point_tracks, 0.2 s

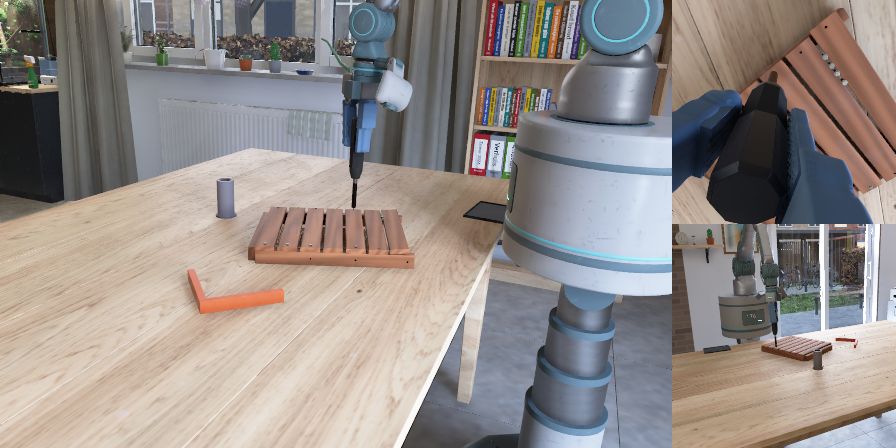R 54 -167 1204, -8 95 29, 55 28 -79, 29. Base. Camera 405, 3 -95 -32
0: (365.1, 87.8, 1.169)
1: (353.4, 143.2, 1.223)
2: (366.8, 147.2, 1.184)
base: (0.000, 0.000, 0.000)

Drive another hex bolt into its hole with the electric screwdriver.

0: (365.1, 89.3, 1.170)
1: (357.4, 145.8, 1.213)
2: (362.8, 147.4, 1.197)
